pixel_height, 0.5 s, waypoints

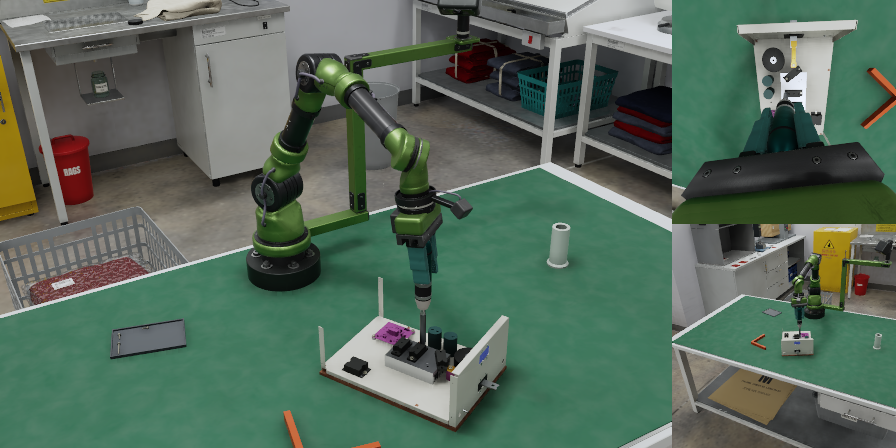R 128 694 1151, 12 99 -6, -45 0 -89, 30. Camera 905, -2 46 89, 100 4 0

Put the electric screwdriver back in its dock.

R412255235500500500470
